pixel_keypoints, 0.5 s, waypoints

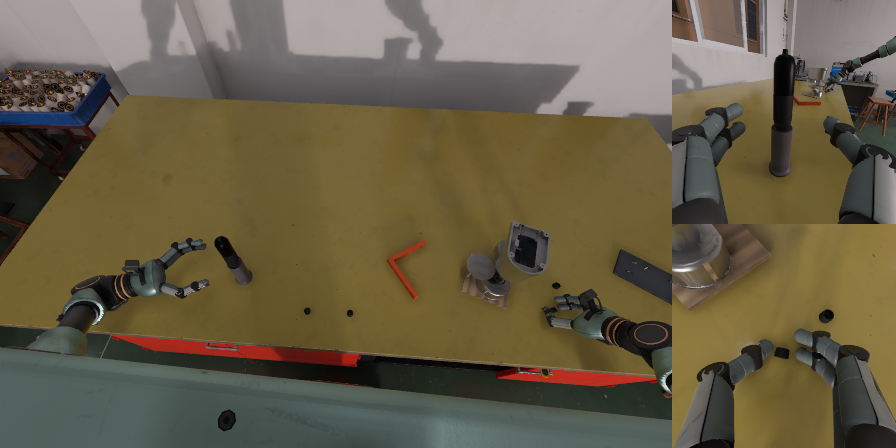R 574 218 782, -10 -4 99, 90 -43 7, 24, tips 0 -21 145, 12 19 146, -12 20 146. L -328 96 720, 95 -29 15, 33 80 -51, 89, tips 0 54 146, 12 -53 147, -12 -52 147. Base. Camera 799, 0 -54 -84

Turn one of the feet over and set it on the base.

R753612519711627503721617509t500499500i500500500m500500500 L312581500366590497362528503t500500500i500500500m500500500 B500500500
